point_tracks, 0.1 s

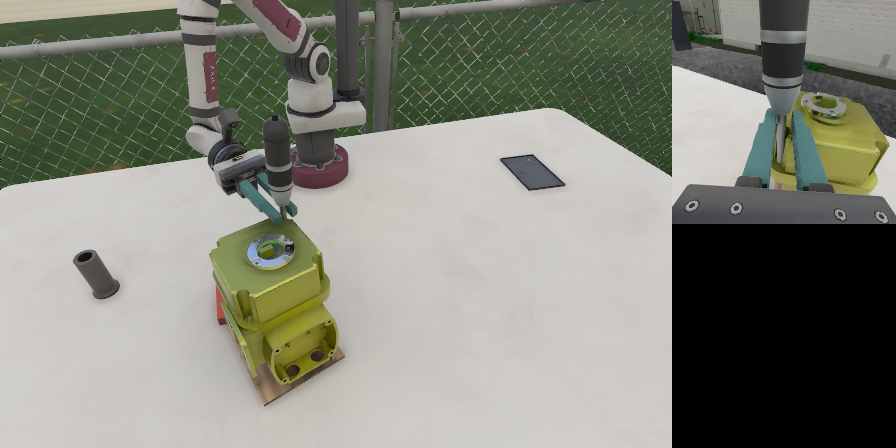R -81 -18 568, 64 59 -50, -77 44 -47, 17. Camera 561, -4 -76 -65
0: (240.6, 169.8, 0.627)
1: (291.6, 205.8, 0.576)
2: (271.3, 216.2, 0.559)

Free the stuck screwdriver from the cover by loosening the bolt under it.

0: (250.0, 166.3, 0.634)
1: (291.8, 207.2, 0.573)
2: (269.7, 215.8, 0.560)
